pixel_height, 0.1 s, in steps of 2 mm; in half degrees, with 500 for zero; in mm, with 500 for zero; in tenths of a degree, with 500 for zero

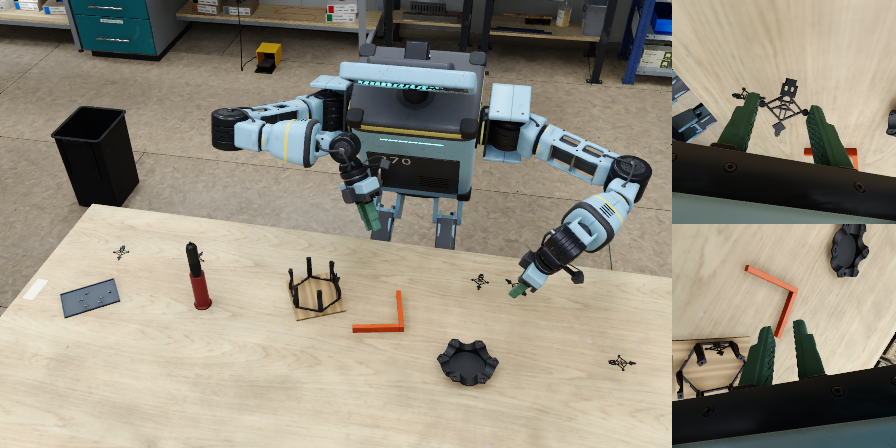R 61 1106 1336, 31 86 -42, 53 -52 -67, 20. L 427 1237 1243, -32 90 30, -56 8 -83, 47. Base. Camera 2098, -2 64 77, 100 3 0

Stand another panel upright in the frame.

R372224497500502498500 L497279437506505509495 B500500500
